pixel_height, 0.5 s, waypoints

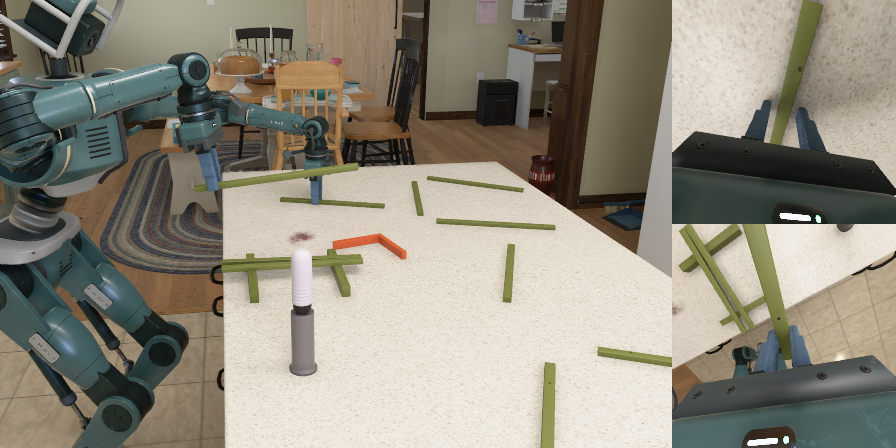R -228 361 1223, 17 99 -2, -10 -1 -100, 17. L -55 606 1895, 0 100 0, 20 0 98, 36. Base. Camera 622, 0 34 94, 100 0 0

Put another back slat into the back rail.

R213181262500500500484 L316198013500500500464 B500500500
